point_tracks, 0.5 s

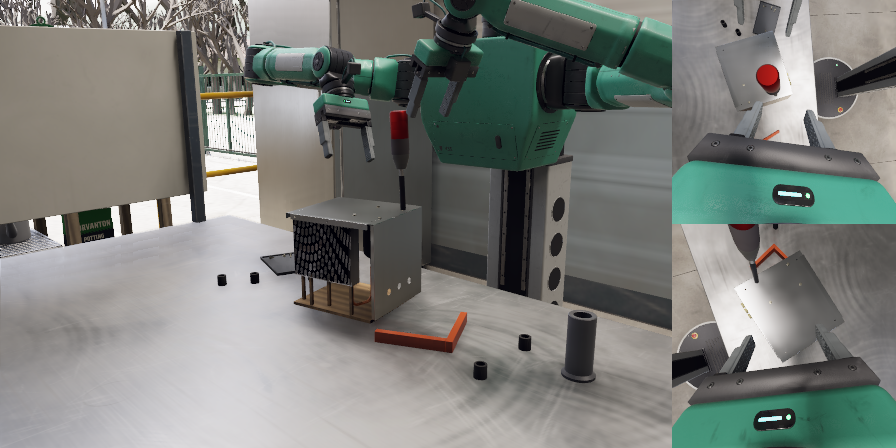R 27 -144 1232, 15 94 -29, -85 -2 -52, 90. L 166 -205 1078, -22 77 61, 89 -11 45, 62. Camera 438, -3 -97 -24
0: (339.2, 100.4, 1.267)
1: (370.6, 154.6, 1.261)
2: (325.2, 150.1, 1.203)
10: (450.5, 44.5, 1.005)
11: (446.6, 107.5, 1.096)
12: (409.2, 108.4, 1.060)

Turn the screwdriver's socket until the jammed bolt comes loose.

0: (345.6, 103.6, 1.271)
1: (363.7, 160.0, 1.257)
2: (339.3, 148.1, 1.198)
10: (419.7, 17.5, 1.023)
11: (437.0, 86.5, 1.086)
12: (393.6, 89.1, 1.069)
